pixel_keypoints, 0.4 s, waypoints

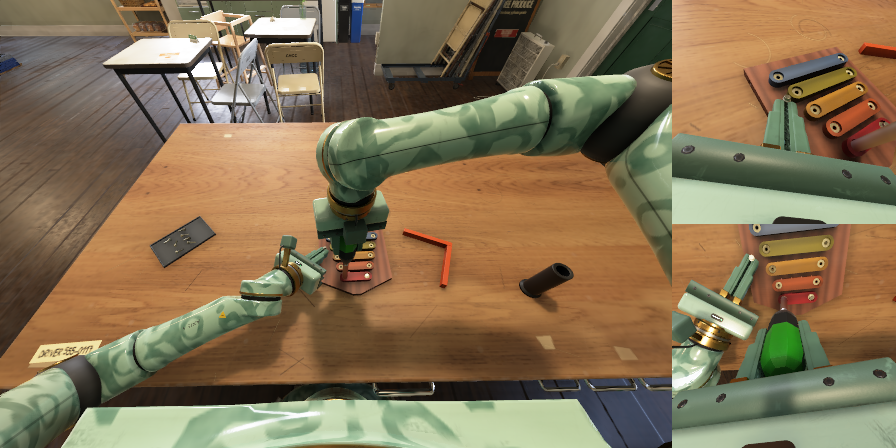R 22 43 434, 0 60 80, 98 -15 11, 34. L -36 77 587, 49 -28 83, 83 45 -34, 3. Base. Camera 542, 0 -60 -80

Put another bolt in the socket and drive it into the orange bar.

R513449441505520457516517449 L456574503488545505483541501
